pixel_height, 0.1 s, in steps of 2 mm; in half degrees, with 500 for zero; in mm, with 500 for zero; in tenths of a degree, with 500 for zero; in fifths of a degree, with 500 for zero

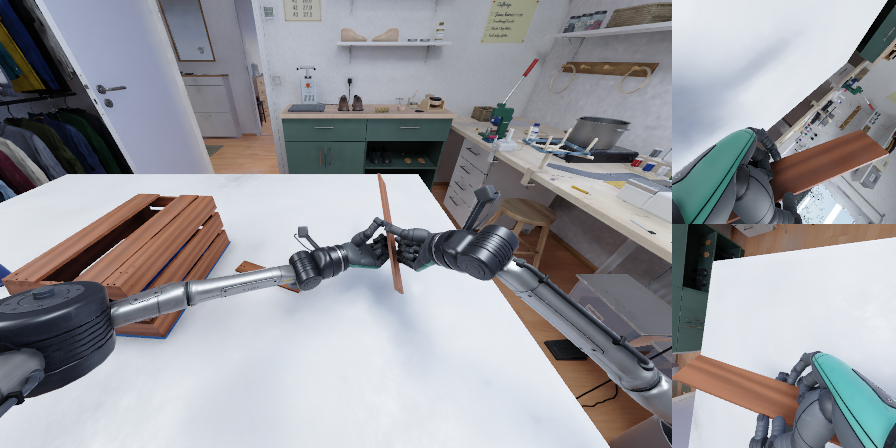R 122 325 401, -76 17 63, 49 79 37, 28, tips 16 18 107, 16 76 108, 6 45 63, -10 43 56, -21 42 51. L 128 314 417, 77 -58 27, -47 -80 -38, 28, tips 16 -17 107, 16 -76 107, 7 -43 69, -10 -41 61, -21 -40 55. Base. Head 0 23. Camera 1215, 0 59 80, 100 0 0

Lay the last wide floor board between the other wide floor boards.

R388233445500500500485t500506499i501494498m500500500r500499500l500499500 L391225451500500500485t500496499i501504500m500499497r500499498l500499498 B500500500
